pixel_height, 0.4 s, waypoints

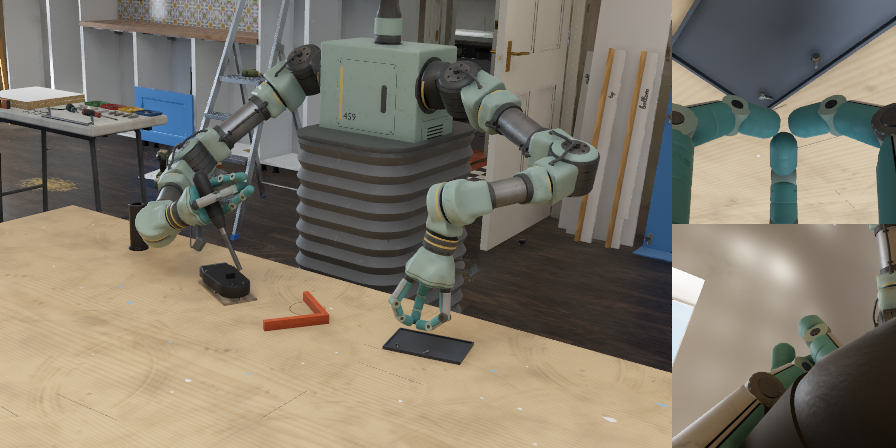R -185 452 1733, 79 -49 -38, 46 6 89, 24, tips 0 26 135, 13 13 156, -14 8 155. L 160 637 1481, -24 97 -2, 76 17 -62, 8, tips 0 12 133, 10 -6 132, -10 -6 133. Base. Camera 689, 1 29 96, 100 -3 0

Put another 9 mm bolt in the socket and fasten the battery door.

R237185238500500501505t505510491i502498499m500496500 L423340028501470497501t500499500i500500500m501501500 B500500500
